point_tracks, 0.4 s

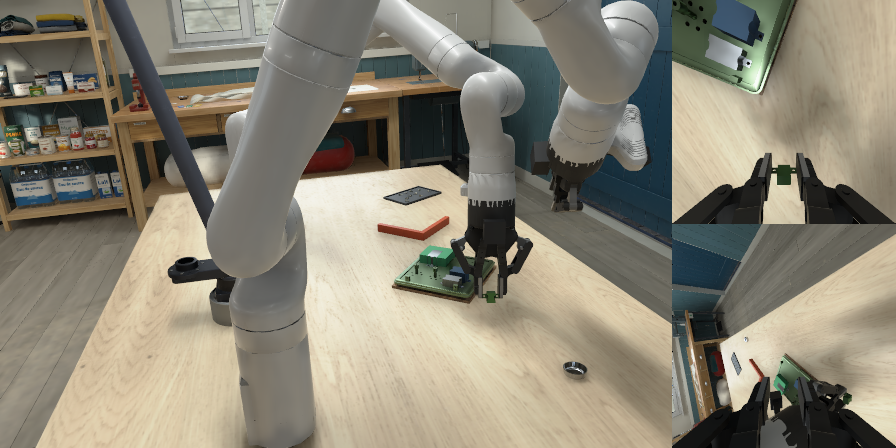R 344 -50 849, 18 42 89, -8 91 -41, 30. L 260 99 930, 5 97 22, 99 -1 -16, 26. Camera 1265, -7 -94 -34
0: (574.9, 149.0, 0.742)
1: (557.5, 176.4, 0.859)
2: (560.2, 205.4, 0.839)
10: (490.2, 212.4, 0.903)
11: (503.4, 282.0, 0.927)
12: (475.1, 281.9, 0.934)

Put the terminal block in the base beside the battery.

0: (569.5, 161.6, 0.771)
1: (553.4, 186.5, 0.888)
2: (556.0, 214.8, 0.867)
10: (475.1, 169.3, 0.984)
11: (486.4, 236.7, 0.978)
12: (464.3, 236.6, 0.984)
